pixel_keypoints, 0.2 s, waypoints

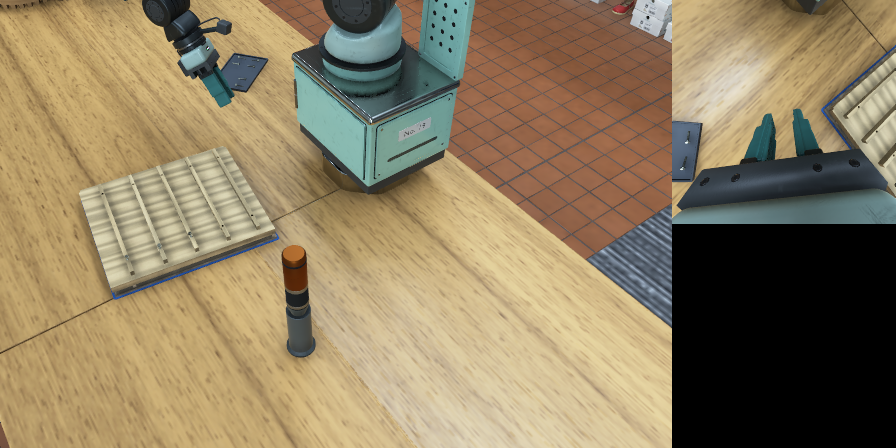R -244 -279 1411, 46 77 45, -4 52 -85, 27. Camera 912, -1 -69 -73

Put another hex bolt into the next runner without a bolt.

R357222562398276551392288554
